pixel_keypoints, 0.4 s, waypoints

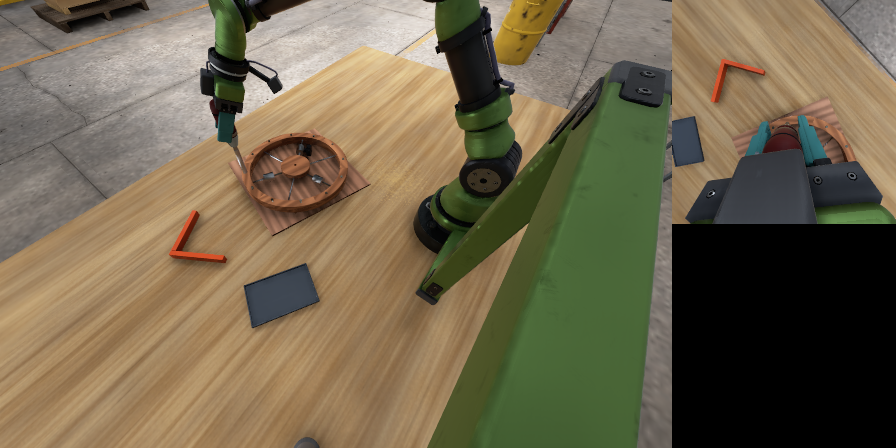R -253 -212 541, -40 61 69, -35 -79 50, 39. Camera 534, 0 -55 -83

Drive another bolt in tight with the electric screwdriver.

R395287449391382460388361453
